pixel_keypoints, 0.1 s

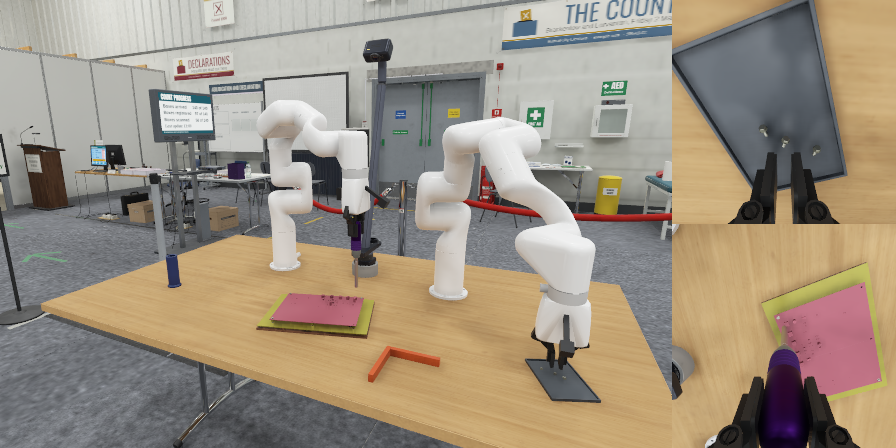R 60 10 1212, 3 97 23, -52 21 -83, 31. L 499 298 910, 4 95 32, -92 -9 38, 11. Camera 547, -1 -97 -23

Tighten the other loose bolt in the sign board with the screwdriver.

R523453509525511498522513520 L725625500
